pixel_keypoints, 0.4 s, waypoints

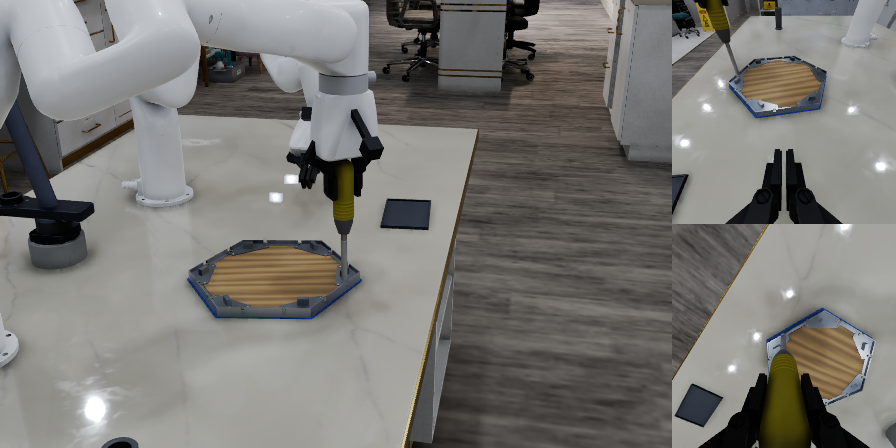R 11 -67 1240, 0 92 39, -90 18 -40, 34. L -57 -99 1571, -19 81 -56, -97 -7 22, 4. Camera 620, -2 -92 -39

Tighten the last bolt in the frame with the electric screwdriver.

R506327502507433499505440502 L483361500465426500478427500
